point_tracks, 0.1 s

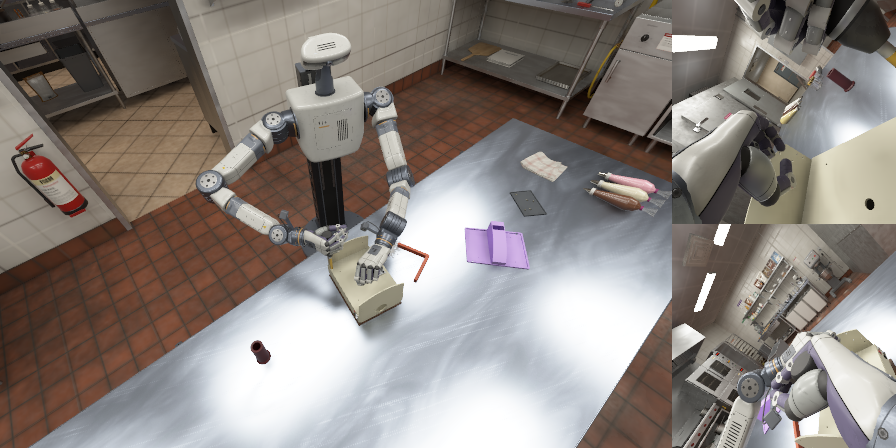R 32 26 1066, 92 -34 18, 37 65 -66, 0, tips 16 27 123, 21 40 122, 6 41 122, -10 39 74, -22 38 72. L 95 199 1052, -7 98 20, 66 -11 75, 4, tips 18 -33 107, 18 -60 108, 7 -44 74, -10 -40 66, -21 -39 60. Base. Camera 1075, -7 -66 -75
0: (310.4, 243.9, 1.045)
1: (343.5, 228.9, 1.073)
2: (345.9, 232.9, 1.060)
3: (0.016, 0.027, 0.123)
4: (0.021, 0.040, 0.122)
5: (0.006, 0.041, 0.122)
6: (-0.010, 0.039, 0.074)
7: (-0.022, 0.038, 0.072)
10: (368.0, 249.0, 1.028)
11: (366.7, 283.8, 1.061)
12: (362.3, 285.6, 1.043)
13: (0.018, -0.033, 0.107)
14: (0.018, -0.060, 0.108)
15: (0.007, -0.044, 0.074)
16: (-0.010, -0.040, 0.066)
17: (-0.021, -0.039, 0.060)
base: (0.000, 0.000, 0.000)

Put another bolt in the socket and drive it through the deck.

0: (310.8, 243.8, 1.045)
1: (343.9, 228.8, 1.074)
2: (346.3, 232.9, 1.060)
3: (0.016, 0.029, 0.123)
4: (0.021, 0.038, 0.121)
6: (-0.010, 0.040, 0.066)
7: (-0.022, 0.039, 0.059)
10: (368.0, 248.9, 1.028)
11: (366.6, 283.7, 1.061)
12: (362.3, 285.5, 1.043)
13: (0.018, -0.034, 0.107)
14: (0.019, -0.060, 0.108)
